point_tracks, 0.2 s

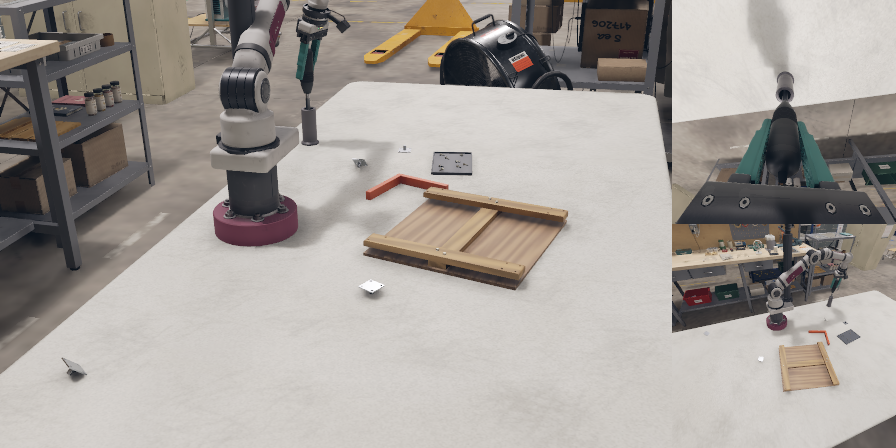R -80 -390 2006, -19 82 53, -54 36 -76, 36. Camera 1419, -4 -91 -41
0: (312.3, 27.0, 1.942)
1: (310.1, 69.3, 2.027)
2: (297.8, 73.9, 1.985)

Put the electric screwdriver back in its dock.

0: (313.0, 36.3, 1.951)
1: (307.0, 79.5, 2.023)
2: (302.6, 81.3, 2.008)
